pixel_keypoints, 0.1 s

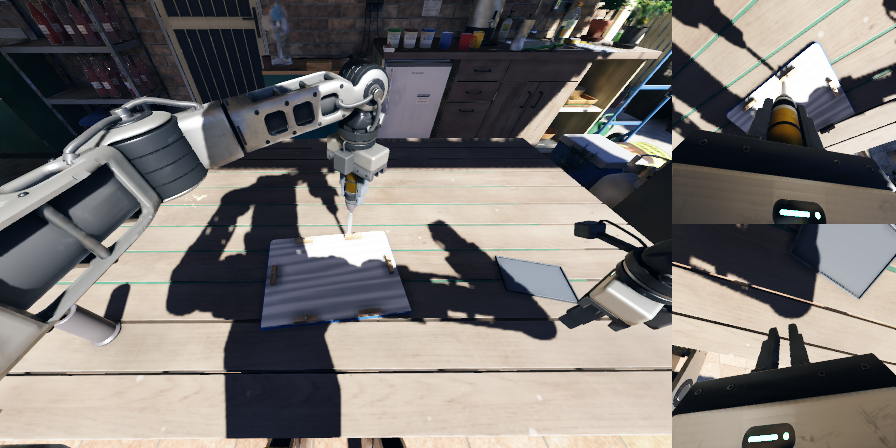R 403 157 378, 0 68 73, 87 -36 33, 14. L 36 -64 487, -2 68 73, 71 52 -47, 32. Base. Head 1 47. Camera 476, 0 -68 -73

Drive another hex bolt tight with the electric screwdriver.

R807585499 L523376496525460503512448492 B500500500 E500500
